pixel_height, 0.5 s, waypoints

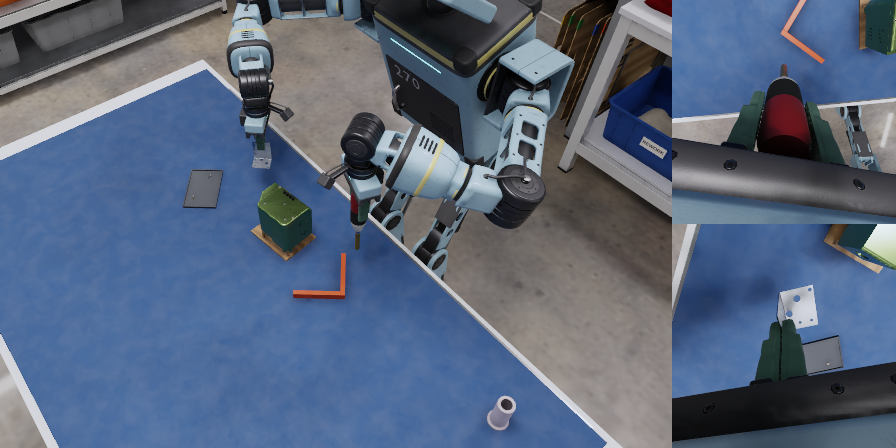R -195 1151 1197, 0 100 0, -10 0 -100, 0. L 57 1001 845, 0 100 -1, -32 1 95, 37. Base. Camera 1329, 1 78 63, 100 -1 0

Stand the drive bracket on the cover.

R256146212499543500500 L358207330500500500490 B500500500
